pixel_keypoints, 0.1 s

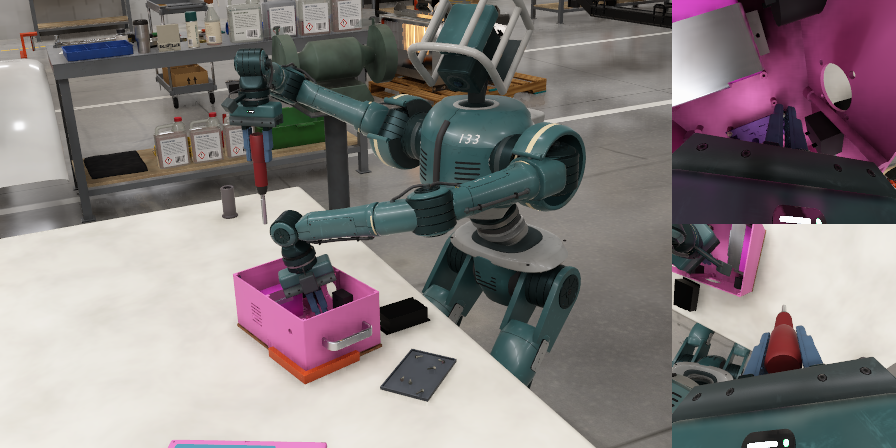R -173 -154 1750, 4 93 36, -94 -8 34, 34. L -29 193 1646, 33 88 34, 94 -35 -1, 5. Base. Camera 833, -5 -93 -38

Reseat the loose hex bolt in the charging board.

R419318500427397503419396496 L466562499489631501481636500 B500500500
